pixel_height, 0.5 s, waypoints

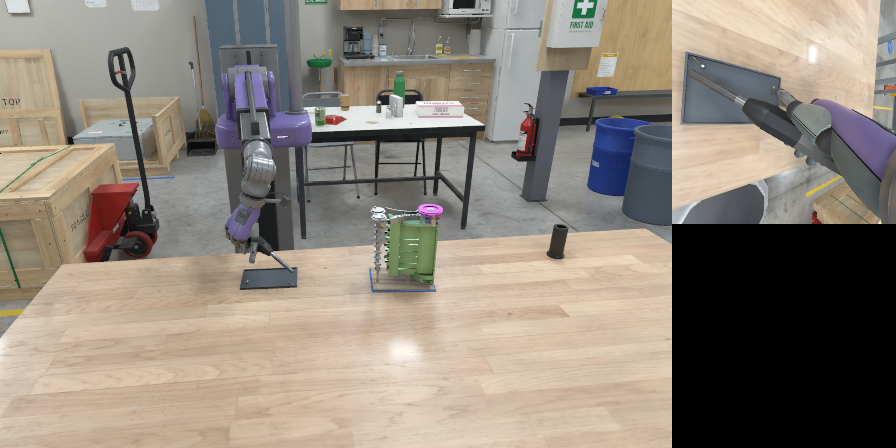R -240 593 1157, 4 85 53, -57 45 -68, 0, tips 65 96 79, 21 45 89, 5 37 84, -11 34 79, -28 41 74. Base. Camera 659, -1 42 91, 100 1 0

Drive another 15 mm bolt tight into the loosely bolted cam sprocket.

R250251042504521486500t500500500i500498496m500500496r500500497l500500499
